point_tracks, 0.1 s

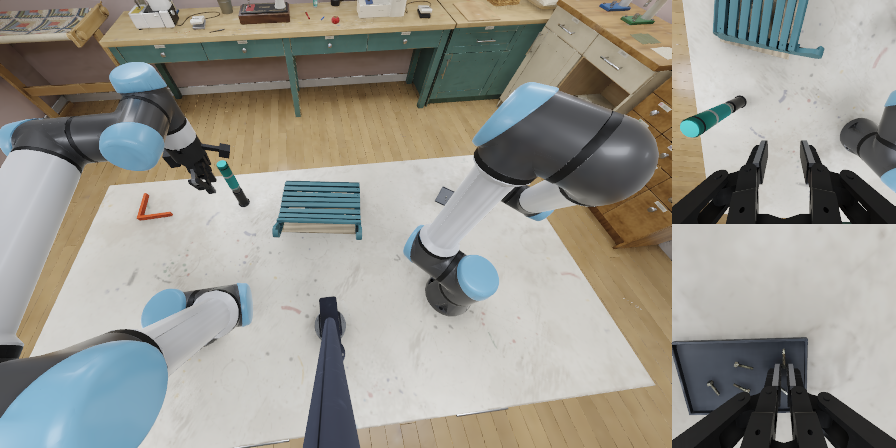R 565 -98 998, 3 46 89, 82 50 -29, 6. L -359 -120 666, 0 50 87, 21 85 -49, 36. Camera 847, 0 -50 -87
0: (482.9, 182.8, 0.891)
1: (465.0, 198.6, 1.002)
2: (471.0, 201.5, 0.994)
10: (185.0, 147.8, 0.562)
11: (207.8, 188.4, 0.652)
12: (209.0, 173.2, 0.679)

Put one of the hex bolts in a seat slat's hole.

0: (485.2, 179.1, 0.873)
1: (467.1, 196.1, 0.982)
2: (471.7, 198.4, 0.977)
10: (185.1, 147.8, 0.562)
11: (207.8, 188.4, 0.652)
12: (209.0, 173.2, 0.680)
